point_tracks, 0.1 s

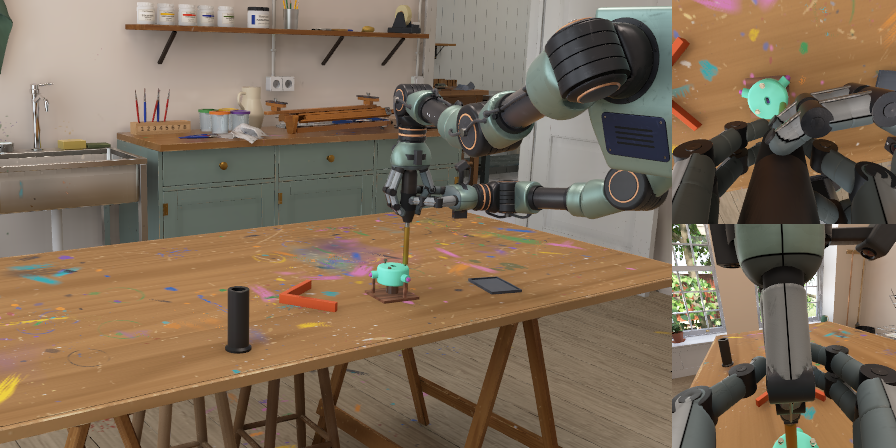R 164 -55 1869, -96 3 -29, -29 -21 93, 29, tips 0 -21 145, 12 24 146, -12 25 147. L 159 -34 1875, -3 98 22, 95 -4 32, 23, tips 0 20 145, 12 -20 146, -12 -20 146. Base. Camera 553, 3 -98 -21
0: (461.0, 196.7, 1.904)
1: (414.9, 199.9, 1.846)
2: (406.5, 195.9, 1.892)
3: (0.000, -0.021, 0.145)
4: (0.012, 0.024, 0.146)
5: (-0.012, 0.025, 0.147)
10: (410.4, 152.6, 1.848)
11: (416.9, 206.8, 1.882)
12: (398.7, 207.6, 1.868)
13: (0.000, 0.020, 0.145)
14: (0.012, -0.020, 0.146)
15: (-0.012, -0.020, 0.146)
base: (0.000, 0.000, 0.000)

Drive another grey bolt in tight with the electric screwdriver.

0: (461.1, 197.0, 1.904)
1: (413.6, 199.6, 1.853)
2: (407.8, 196.7, 1.884)
3: (0.000, -0.011, 0.141)
4: (0.012, 0.013, 0.143)
5: (-0.012, 0.013, 0.144)
10: (410.1, 154.1, 1.849)
11: (413.7, 208.5, 1.880)
12: (401.8, 209.1, 1.870)
13: (0.000, 0.008, 0.140)
14: (0.012, -0.010, 0.143)
15: (-0.012, -0.010, 0.144)
